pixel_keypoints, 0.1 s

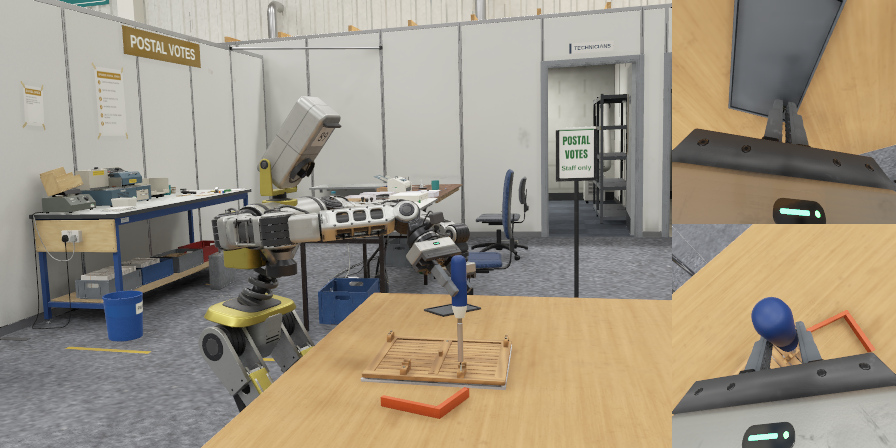R 261 136 1494, 49 72 -48, -77 11 -63, 33. L 384 236 2216, 4 99 12, -56 -8 82, 6. Base. Camera 529, -4 -99 -12

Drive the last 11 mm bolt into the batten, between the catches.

R590534500628593498615598502 L620557497619612495622613499
